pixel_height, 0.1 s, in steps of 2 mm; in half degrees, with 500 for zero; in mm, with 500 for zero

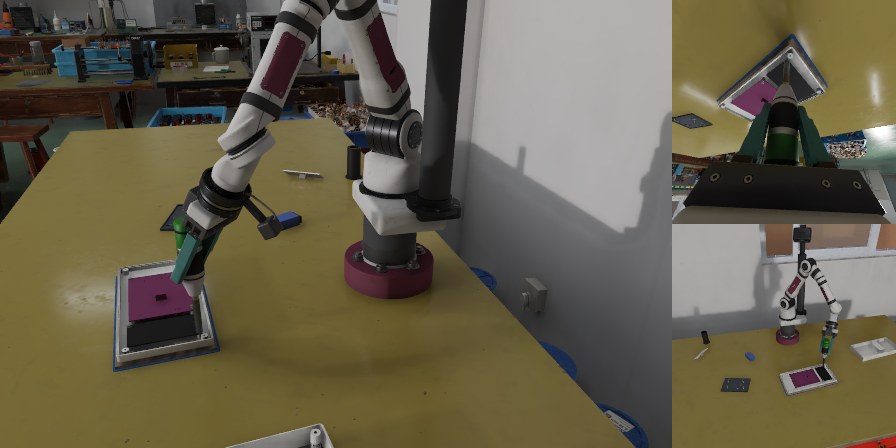R -221 409 753, -44 87 22, -44 0 -90, 37. Camera 1303, 0 41 91, 100 0 0

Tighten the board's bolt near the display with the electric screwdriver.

R188268446500500500463
